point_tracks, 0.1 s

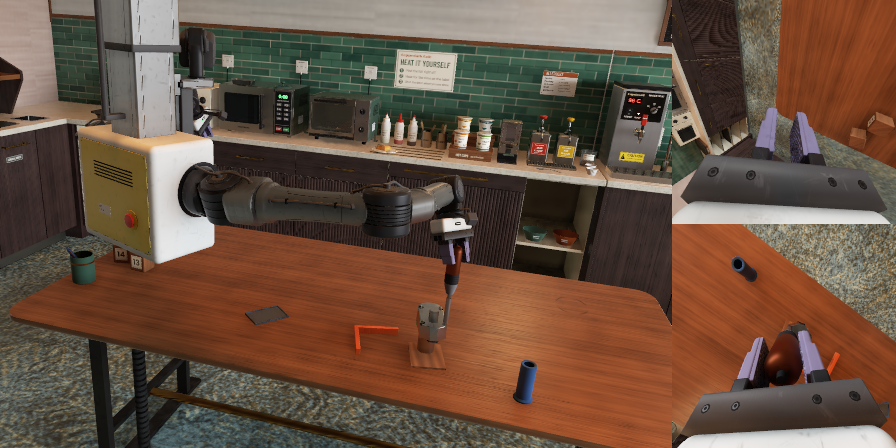R 303 87 1446, 13 99 -2, -87 10 -48, 36. L -464 -312 2029, 17 61 77, -34 77 -53, 20. Base. Camera 867, 6 -94 -33
0: (448.2, 210.5, 1.449)
1: (463.1, 255.9, 1.460)
2: (446.0, 258.9, 1.433)
10: (192.2, 109.3, 1.936)
11: (201.9, 139.0, 2.018)
12: (207.2, 131.2, 2.039)
base: (0.000, 0.000, 0.000)

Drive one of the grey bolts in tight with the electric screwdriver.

0: (448.1, 211.4, 1.450)
1: (461.6, 257.0, 1.458)
2: (447.5, 259.5, 1.436)
10: (192.2, 109.2, 1.936)
11: (202.0, 139.0, 2.018)
12: (207.2, 131.2, 2.039)
